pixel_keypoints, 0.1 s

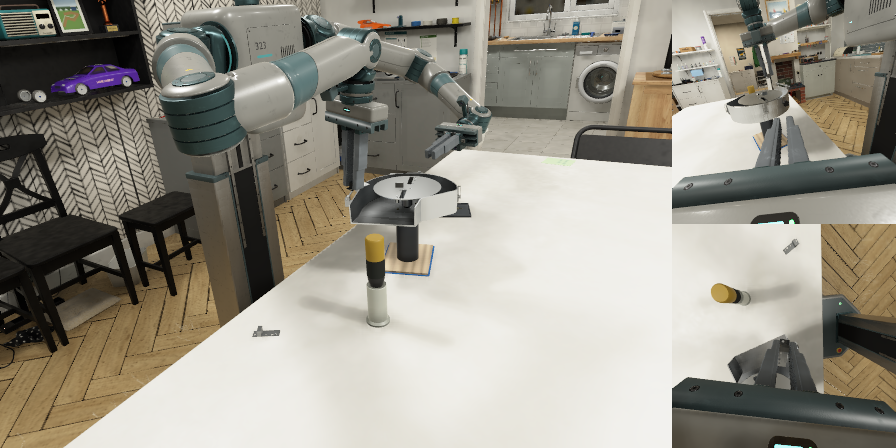R 37 -89 943, -1 89 45, -68 -34 65, 17. L 265 -195 1247, -66 48 -57, -73 -24 64, 10. Base. Camera 563, -8 -91 -42

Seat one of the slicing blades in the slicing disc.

R537337549541420553532418538 L617369500590392500599394500 B500500500
